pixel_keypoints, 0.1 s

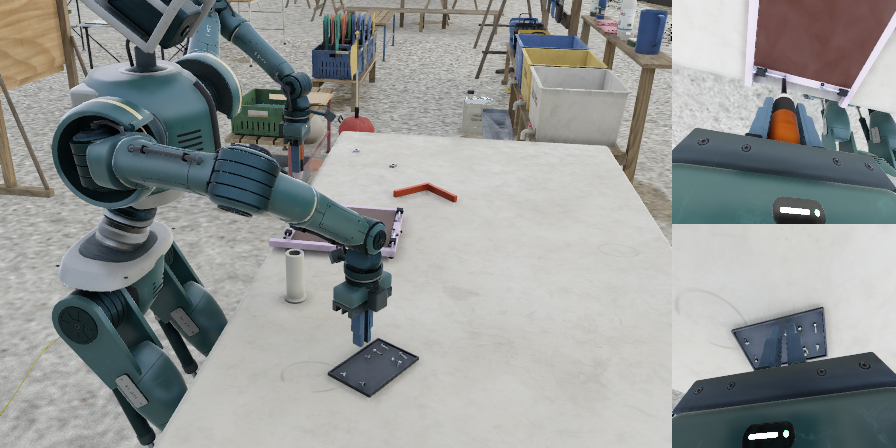R 48 208 1242, 0 91 41, 68 -30 67, 9. L -99 -153 1758, 0 91 41, -17 40 -90, 30. Base. Camera 738, 1 -91 -41

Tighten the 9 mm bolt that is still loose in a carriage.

R526582500519672499531661502 L460344500461413507462410492 B500500500
